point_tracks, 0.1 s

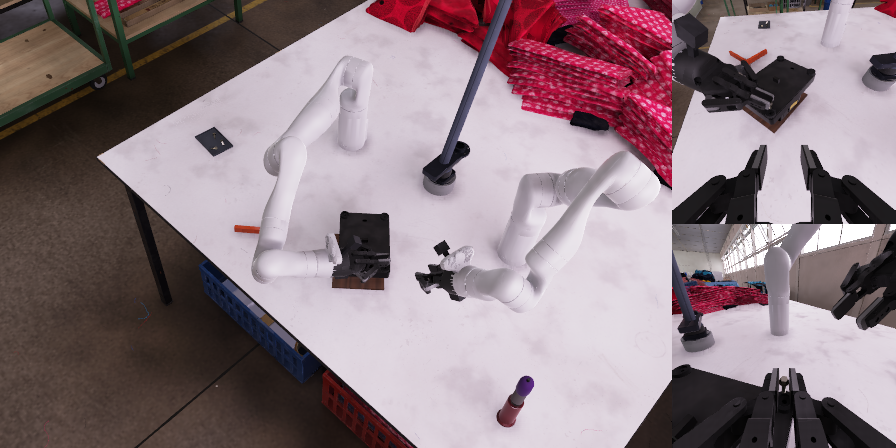R 117 94 1758, 93 -4 36, 26 76 -59, 11. L 234 123 1672, -46 -6 89, 81 -44 39, 37. Camera 1573, 3 -63 -78
0: (337.1, 261.4, 1.715)
1: (377.5, 254.0, 1.768)
2: (381.0, 263.2, 1.749)
10: (457.4, 278.3, 1.565)
11: (436.3, 266.7, 1.683)
12: (419.1, 277.4, 1.661)

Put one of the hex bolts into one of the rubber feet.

0: (337.0, 262.8, 1.718)
1: (377.6, 255.8, 1.769)
2: (380.6, 263.6, 1.753)
10: (457.4, 278.3, 1.565)
11: (436.3, 266.8, 1.683)
12: (419.1, 277.4, 1.661)
